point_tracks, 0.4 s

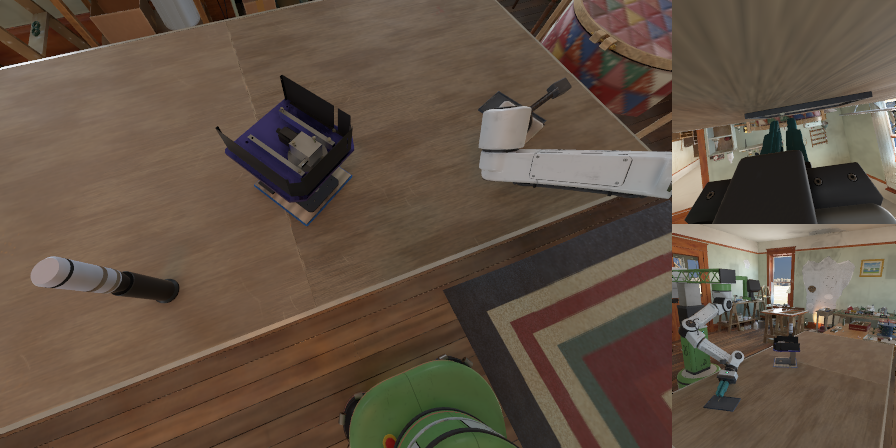R 470 -262 611, 67 -35 66, -65 -71 28, 11. Base. Head -20 68. Camera 505, 0 -37 -93
0: (512.7, 122.4, 0.532)
1: (526.9, 122.5, 0.607)
2: (516.2, 115.3, 0.616)
base: (0.000, 0.000, 0.000)
head: (-0.350, 1.195)

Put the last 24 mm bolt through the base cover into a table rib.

0: (509.6, 125.5, 0.541)
1: (523.9, 125.3, 0.616)
2: (513.5, 118.1, 0.625)
head: (-0.352, 1.194)
